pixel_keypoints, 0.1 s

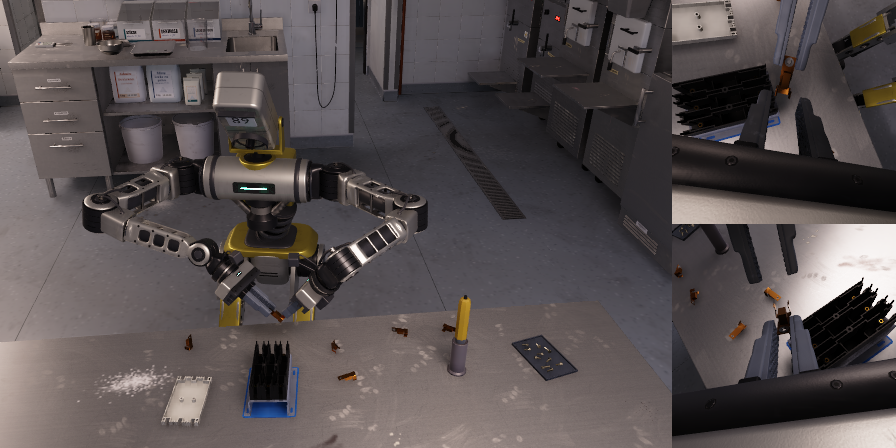R -163 204 1520, 76 65 -4, -42 44 -79, 13. L -106 198 1486, -58 53 61, 42 -45 79, 26. Base. Camera 1864, 0 -87 -49

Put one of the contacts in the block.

R395576500434620498429629502 L478594508454622508445638508 B500500500
